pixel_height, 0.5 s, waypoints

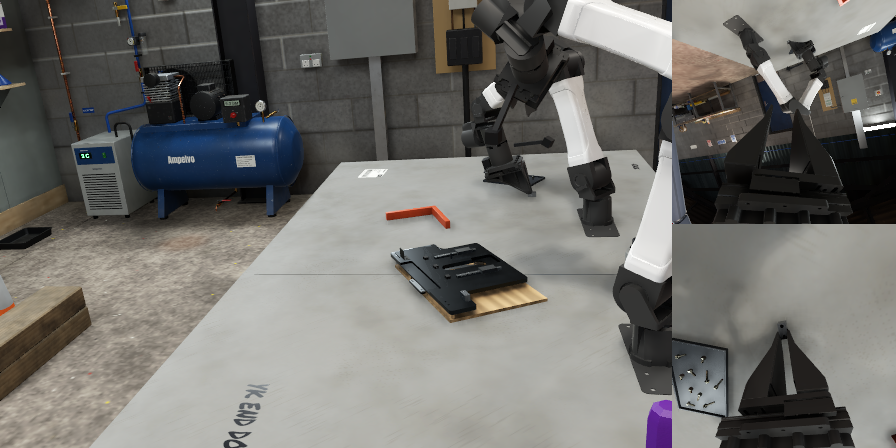R 464 518 1669, 27 96 -8, -37 3 -93, 10. L 306 205 1143, 33 47 82, -72 -44 54, 29. Camera 540, -3 32 95, 100 10 0

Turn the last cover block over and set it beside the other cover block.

R508177063517486523496 L526117308498502499501
